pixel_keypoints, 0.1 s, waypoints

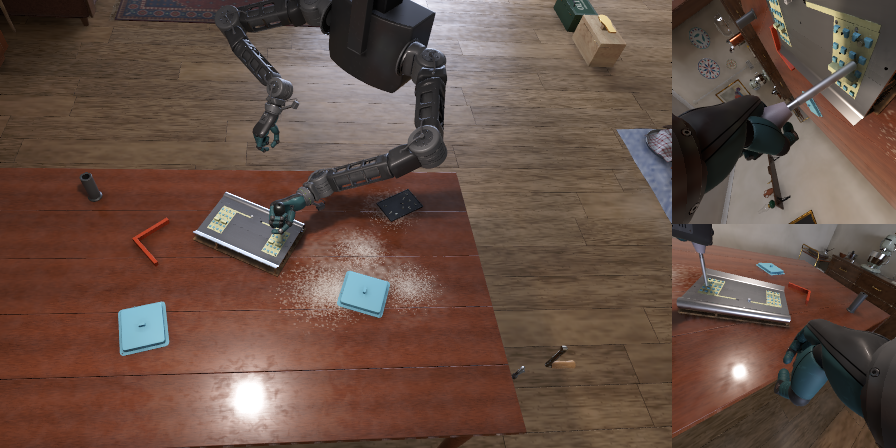R -243 -274 1832, 11 74 66, -73 51 -45, 3, tips 17 34 106, 18 60 108, 7 43 74, -10 40 66. L -182 29 1523, -18 85 -50, 98 14 -12, 0, tips 36 -63 103, 20 -35 71, 5 -34 71, -9 -31 65. Base. Camera 1419, 8 -59 -80

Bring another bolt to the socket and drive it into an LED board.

R427345500435387499432389502t500500500i499500500m500500500r500501500 L449465501444514500438513500t499499500i501491485m500487488r499488487 B500500500
